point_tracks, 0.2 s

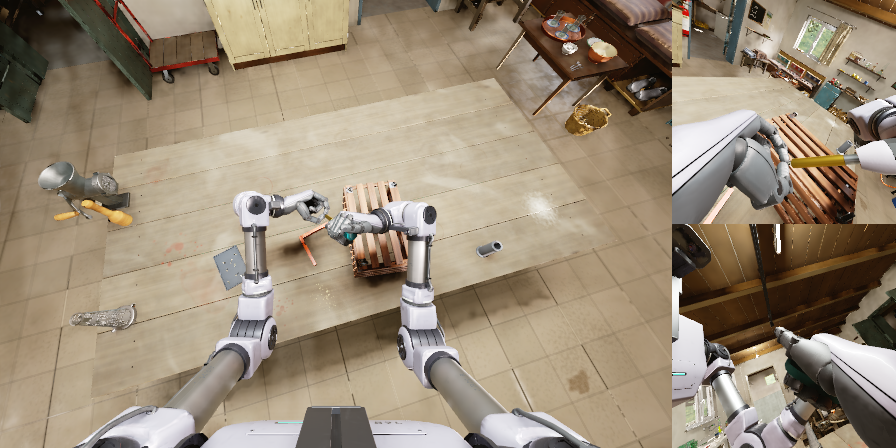R -3 62 495, -60 77 -23, -63 -62 -46, 0, tips 65 97 79, 21 36 76, 5 33 70, -11 32 67, -28 44 74. L -30 -22 682, 75 57 32, -42 80 -43, 0, tips 15 -40 108, 21 -52 109, 5 -44 68, -12 -41 60, -27 -39 55. Base. Head 0 69. Camera 869, 0 -36 -93
0: (364.5, 210.1, 0.522)
1: (336.6, 253.8, 0.500)
2: (330.9, 248.6, 0.490)
3: (0.065, 0.097, 0.079)
4: (0.021, 0.036, 0.076)
5: (0.005, 0.033, 0.070)
6: (-0.011, 0.032, 0.067)
7: (-0.028, 0.044, 0.074)
10: (293.1, 191.2, 0.644)
11: (323.7, 218.2, 0.678)
12: (326.6, 213.1, 0.686)
13: (0.015, -0.040, 0.108)
14: (0.021, -0.052, 0.109)
15: (0.005, -0.044, 0.068)
16: (-0.012, -0.041, 0.060)
17: (-0.027, -0.039, 0.055)
base: (0.000, 0.000, 0.000)
head: (-0.001, 1.202)

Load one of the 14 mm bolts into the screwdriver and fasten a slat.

0: (364.6, 210.3, 0.522)
1: (336.3, 253.7, 0.499)
2: (330.5, 248.4, 0.490)
3: (0.064, 0.095, 0.080)
4: (0.021, 0.037, 0.069)
5: (0.005, 0.035, 0.064)
6: (-0.011, 0.034, 0.062)
7: (-0.028, 0.044, 0.071)
10: (293.0, 191.4, 0.642)
11: (324.1, 218.1, 0.676)
12: (326.9, 212.9, 0.684)
13: (0.016, -0.042, 0.107)
14: (0.021, -0.049, 0.108)
